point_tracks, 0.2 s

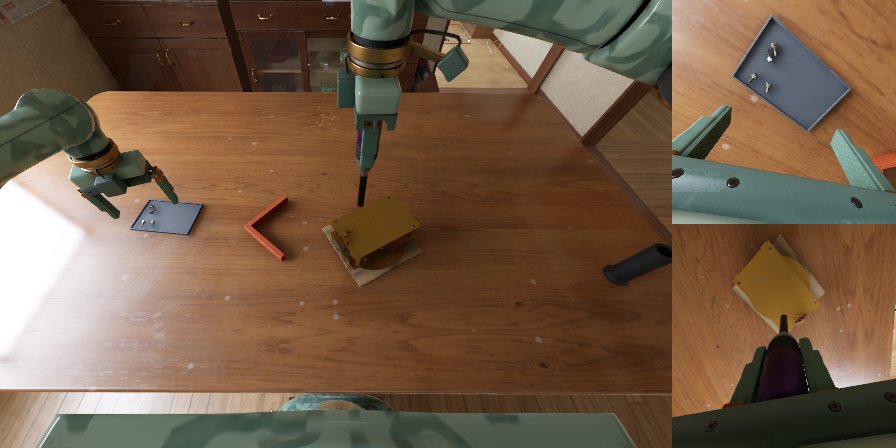R 47 -114 401, 0 58 82, 0 82 -58, 34. L -420 -42 570, 0 57 82, 94 -28 19, 110. Base. Head 0 55. Camera 535, 0 -57 -82
0: (375.1, 65.8, 0.303)
1: (364.2, 138.3, 0.416)
2: (366.4, 161.2, 0.385)
10: (103.2, 161.9, 0.471)
11: (174.7, 196.3, 0.582)
12: (110.3, 211.8, 0.557)
base: (0.000, 0.000, 0.000)
head: (-0.001, 0.960)

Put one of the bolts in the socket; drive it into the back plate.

0: (377.3, 65.1, 0.302)
1: (366.2, 144.7, 0.406)
2: (367.1, 153.2, 0.394)
10: (103.9, 161.8, 0.470)
11: (175.3, 196.3, 0.581)
12: (110.7, 211.7, 0.556)
base: (0.001, 0.008, 0.000)
